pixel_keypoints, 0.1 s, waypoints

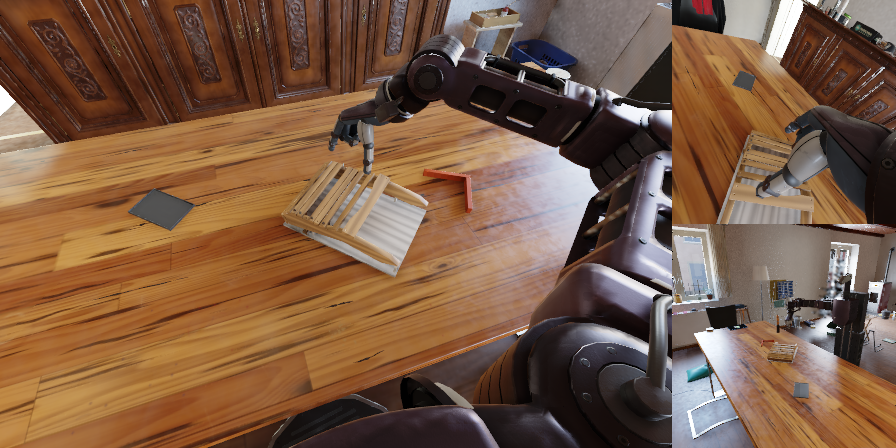R 24 -123 532, -16 72 67, -71 -56 43, 53, tips 13 -5 104, 13 84 105, 5 37 63, -8 34 55, -17 33 50. Base. Head -24 53. Camera 621, 0 -60 -80

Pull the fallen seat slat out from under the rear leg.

R527296502526410503499386499t501500500i501500500m500500500r500500500l500500499 B489587453 E501500
